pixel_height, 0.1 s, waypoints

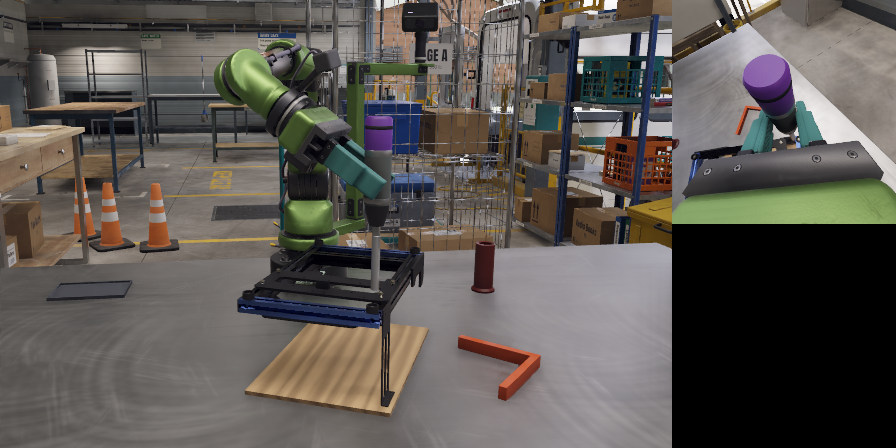R 50 127 782, 77 57 -26, -33 1 -95, 34. Camera 431, 0 22 97, 100 0 0

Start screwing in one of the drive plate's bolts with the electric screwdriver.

R381182300501498500466
